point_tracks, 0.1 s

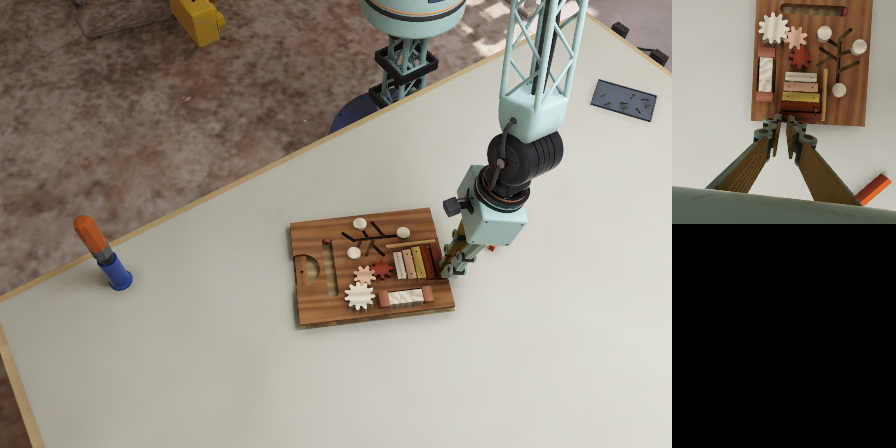R 230 83 1190, -18 57 80, -4 -82 57, 11. Base. Camera 1103, -1 -55 -83
0: (472.2, 230.9, 1.094)
1: (451.4, 271.2, 1.182)
2: (449.0, 257.9, 1.199)
base: (0.000, 0.000, 0.000)

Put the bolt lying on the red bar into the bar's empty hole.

hold
